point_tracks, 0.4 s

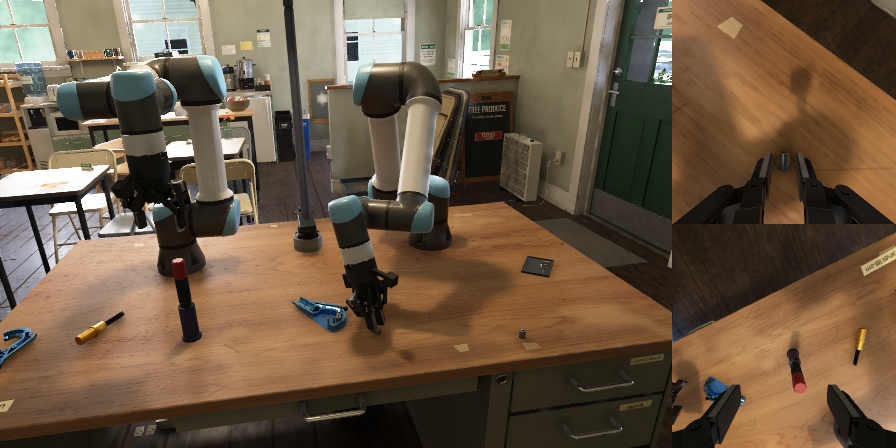R -360 0 941, 5 93 36, -96 -6 29, 85. L 93 226 1102, 27 95 14, -67 29 -68, 25. Camera 659, -4 -93 -37
0: (148.3, 165.7, 0.898)
1: (181.7, 224.5, 0.926)
2: (138.2, 221.4, 0.956)
10: (360.9, 270.1, 1.085)
11: (368.0, 321.1, 1.087)
12: (379.5, 313.0, 1.118)

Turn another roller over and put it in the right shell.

0: (148.4, 165.7, 0.898)
1: (181.7, 224.6, 0.926)
2: (138.2, 221.4, 0.956)
10: (376.4, 272.4, 1.054)
11: (371.4, 321.8, 1.079)
12: (382.8, 313.7, 1.111)
